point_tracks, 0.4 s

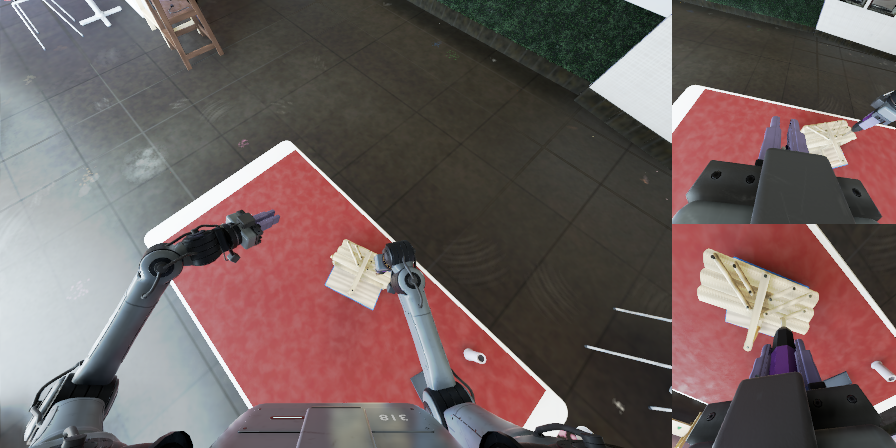R 177 162 825, 0 37 93, 100 -6 3, 31. L -190 -21 675, 60 -37 71, 71 66 -25, 13. Base. Head 0 69. Camera 1125, 0 -36 -93
0: (390.6, 259.8, 0.714)
1: (376.0, 267.5, 0.824)
2: (389.8, 266.5, 0.826)
10: (235.4, 231.9, 0.590)
11: (275.4, 219.7, 0.671)
12: (268.4, 212.5, 0.679)
base: (0.000, 0.000, 0.000)
head: (-0.001, 1.200)

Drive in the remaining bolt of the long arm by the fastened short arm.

0: (390.6, 260.2, 0.713)
1: (377.4, 267.5, 0.824)
2: (388.5, 266.8, 0.825)
10: (235.3, 232.0, 0.590)
11: (275.3, 219.7, 0.670)
12: (268.3, 212.6, 0.679)
head: (0.001, 1.199)
